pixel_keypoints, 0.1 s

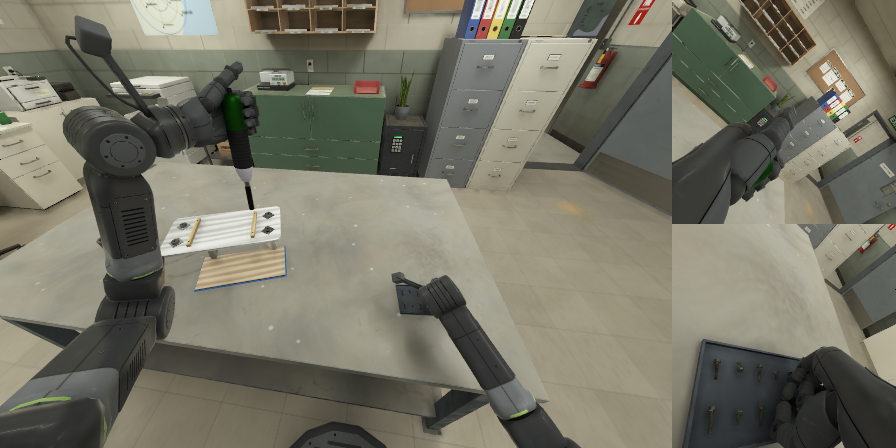R 282 242 666, 7 78 63, 56 -55 62, 0, tips 18 38 105, 19 56 106, 6 43 71, -10 40 63, -21 39 56. L -119 -207 391, 96 -15 23, 27 61 -74, 0, tips 65 -95 79, 22 -46 82, 5 -44 81, -11 -41 80, -29 -50 80. Base. Head 7 38. Camera 1377, -1 -76 -65

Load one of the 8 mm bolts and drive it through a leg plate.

R602582500592624500594616500t500501500i500500501m500500498r500500498l501501499 L355323496432324493431319503t499500501i500500495m500500494r500500497l500501498 B500500500
